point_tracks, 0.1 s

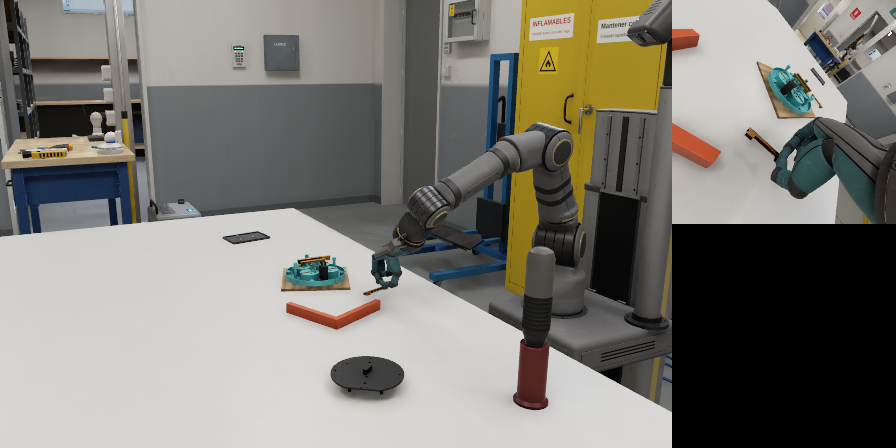R 104 134 1274, 1 97 23, -60 -18 78, 0, tips 15 34 90, 16 44 91, 5 37 54. Base. Camera 448, -1 -97 -23
0: (385.1, 231.4, 1.246)
1: (388.0, 288.4, 1.266)
2: (381.7, 285.9, 1.282)
3: (0.015, 0.034, 0.090)
4: (0.016, 0.044, 0.091)
5: (0.005, 0.037, 0.054)
base: (0.000, 0.000, 0.000)

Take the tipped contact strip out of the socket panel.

0: (384.8, 236.7, 1.249)
1: (387.7, 293.5, 1.269)
2: (381.3, 290.9, 1.285)
3: (0.015, 0.037, 0.089)
4: (0.016, 0.042, 0.089)
5: (0.005, 0.037, 0.055)
